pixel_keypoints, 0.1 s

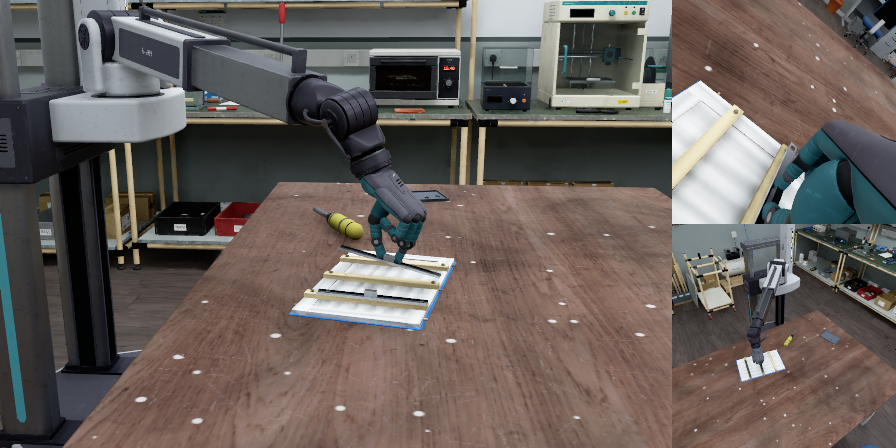R 89 47 1165, -20 93 31, 93 28 -26, 0, tips 16 31 122, 16 59 122, 7 32 73, -8 29 66, -17 31 59. Base. Camera 1165, 0 -97 -26

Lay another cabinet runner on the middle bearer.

R573441500551545500560550501t501508498i501492498m500500500r500499499l501500502 B500500500
